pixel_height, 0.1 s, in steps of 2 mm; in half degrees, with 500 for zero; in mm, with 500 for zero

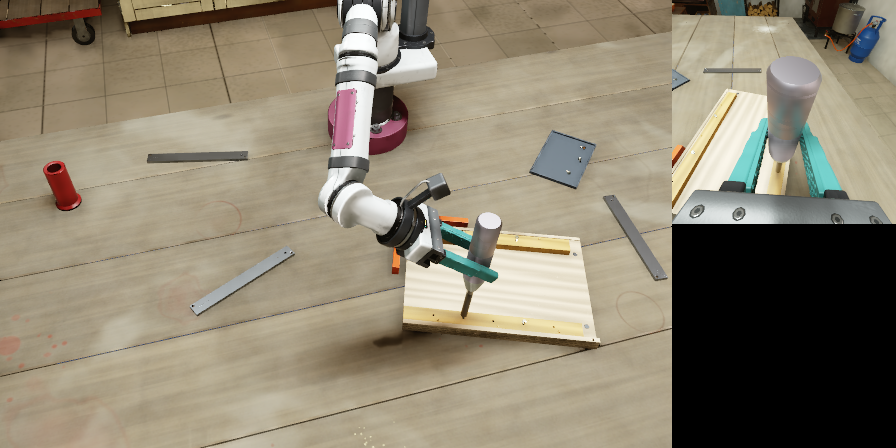R 218 744 600, 85 53 0, 0 0 -100, 36. Camera 1668, 0 74 67, 100 0 0

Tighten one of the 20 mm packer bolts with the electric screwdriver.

R485262462500500500464
